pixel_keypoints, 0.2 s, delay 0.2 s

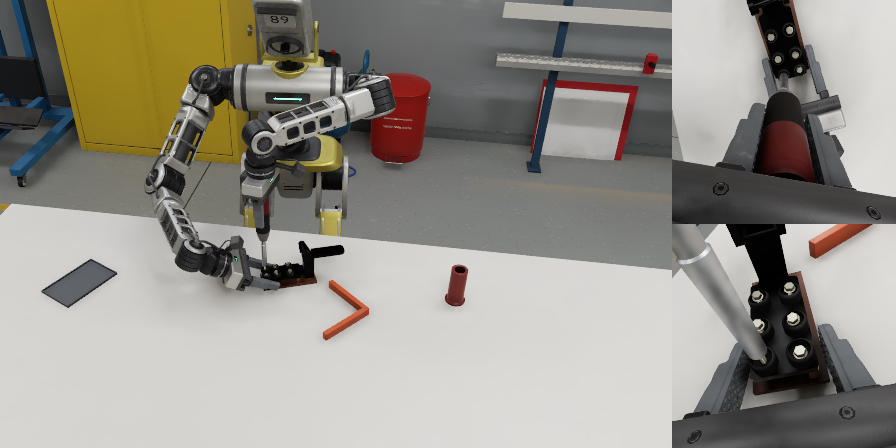R -157 129 1583, 85 27 46, 24 58 -78, 58. L -168 -15 1488, -3 81 59, -28 56 -78, 33. Base. Camera 1055, 2 -81 -59

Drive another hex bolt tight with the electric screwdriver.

R390560501433565498437590504 L424423500424494506429484494 B500500500
